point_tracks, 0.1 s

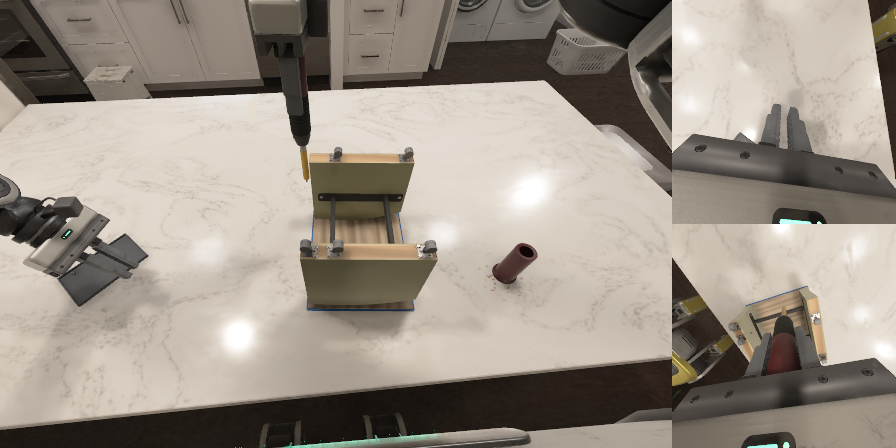R -52 -171 381, 0 61 79, 7 -79 61, 30. L -392 83 531, 55 58 60, -20 79 -59, 11. Base. Head -4 53. Camera 1306, 0 -60 -80
0: (283.1, -18.1, 0.286)
1: (293.0, 106.4, 0.366)
2: (298.8, 87.0, 0.397)
10: (52.3, 231.4, 0.459)
11: (120.6, 274.8, 0.522)
12: (130.9, 260.5, 0.540)
base: (0.000, 0.000, 0.000)
head: (-0.069, 0.923)

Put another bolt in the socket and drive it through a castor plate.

0: (305.2, -51.2, 0.291)
1: (310.7, 76.9, 0.374)
2: (314.3, 63.2, 0.398)
10: (31.9, 228.2, 0.459)
11: (97.3, 272.9, 0.532)
12: (108.3, 258.9, 0.550)
head: (-0.069, 0.922)
